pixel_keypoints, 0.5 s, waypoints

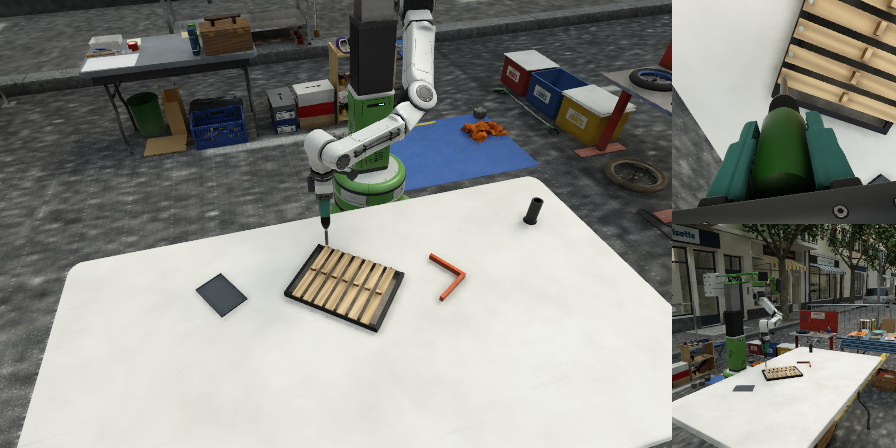R -35 -50 1271, 3 73 68, 7 68 -73, 37. Base. Camera 1032, -3 -73 -68

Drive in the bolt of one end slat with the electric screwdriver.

R487431503489474492489480514 B500500500
